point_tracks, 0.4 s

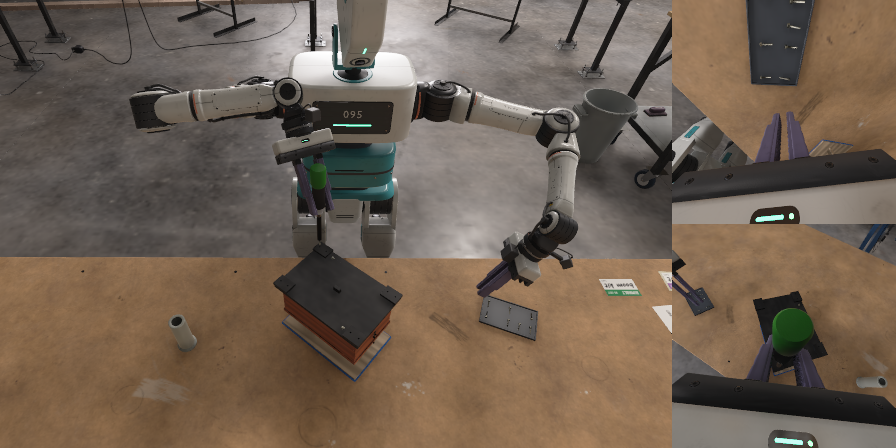R -33 -37 950, 27 95 14, -90 30 -31, 30. L 389 173 1107, -43 64 64, -13 66 -74, 11. Base. Camera 1767, 2 -69 -72
0: (305.5, 155.0, 0.933)
1: (330.3, 203.4, 0.958)
2: (310.4, 209.8, 0.943)
10: (514.2, 262.1, 1.030)
11: (483.1, 292.9, 1.096)
12: (481.6, 283.9, 1.118)
base: (0.000, 0.000, 0.000)

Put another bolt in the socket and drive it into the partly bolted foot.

0: (305.4, 154.7, 0.933)
1: (324.4, 205.0, 0.953)
2: (316.2, 207.6, 0.947)
10: (521.3, 267.0, 1.034)
11: (499.6, 299.4, 1.107)
12: (493.0, 289.8, 1.126)
